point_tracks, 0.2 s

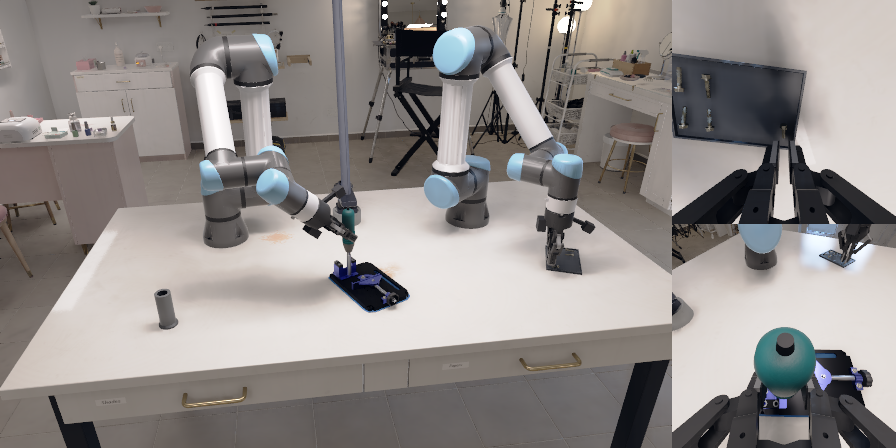R 26 24 1384, 65 42 64, 53 36 -77, 35. L 624 92 1474, 3 90 43, -21 43 -88, 10. Camera 785, -3 -90 -44
0: (315.0, 212.9, 1.307)
1: (339.3, 228.2, 1.405)
2: (350.3, 235.7, 1.363)
10: (557.4, 217.2, 1.422)
11: (551.7, 257.3, 1.461)
12: (550.0, 252.3, 1.487)

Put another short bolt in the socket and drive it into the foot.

0: (315.0, 213.4, 1.309)
1: (340.3, 229.6, 1.402)
2: (349.3, 235.6, 1.367)
